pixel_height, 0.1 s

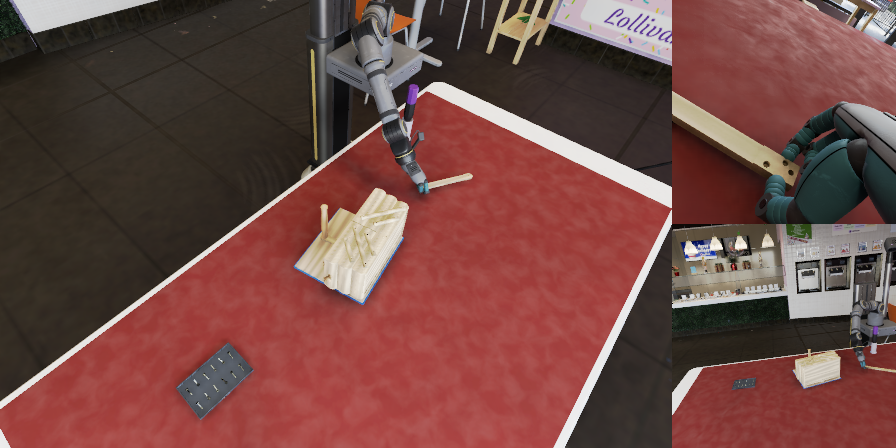R 293 941 882, 30 95 11, 34 0 -94, 7, tips 15 26 90, 15 53 91, 6 38 55. Base. Camera 946, 1 79 61, 100 -1 0

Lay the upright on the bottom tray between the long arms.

R421182035495500516493t500503499i500497499m500500499 B500500500
